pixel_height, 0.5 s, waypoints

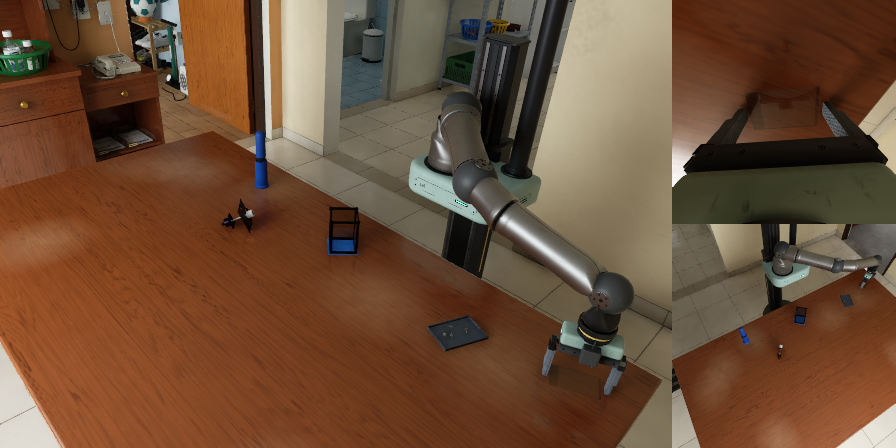R 528 836 775, 0 100 0, 92 0 -38, 110. Base. Camera 848, 2 53 85, 100 -4 0

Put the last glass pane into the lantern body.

R575378009501518500496
